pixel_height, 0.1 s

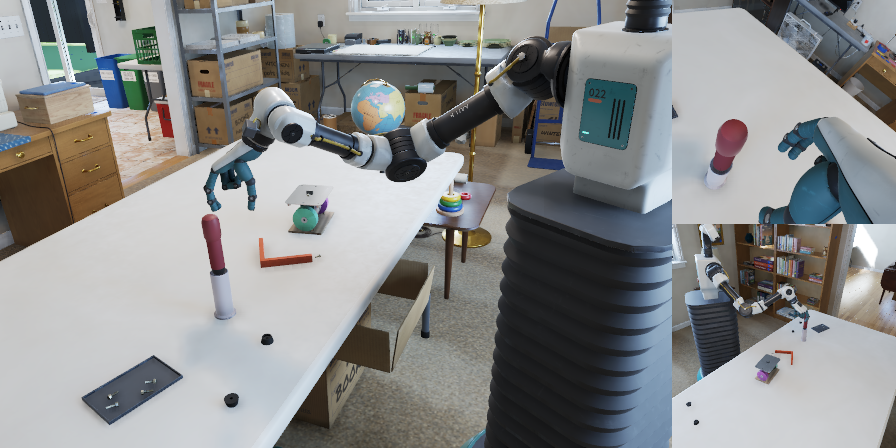R -237 451 1069, 1 99 -16, -98 4 20, 64, tips 15 7 124, 24 86 125, 6 86 125, -10 40 66, -21 39 59. Base. Camera 682, -2 43 90, 100 4 0

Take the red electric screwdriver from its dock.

R220198256504475505501t500500500i500500500m500500500r500500500l500500500 B500500500
